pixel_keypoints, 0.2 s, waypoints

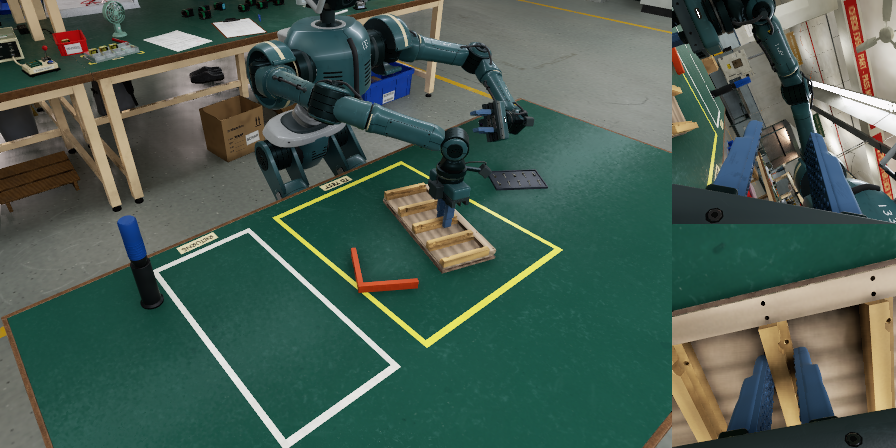R 270 -11 1255, 1 81 59, 36 55 -75, 18. L 393 -286 1402, -75 13 -64, -15 -99 -2, 36. Base. Camera 1535, -1 -80 -60

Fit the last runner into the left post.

R612430500601484504612500496 L662346500 B500500500
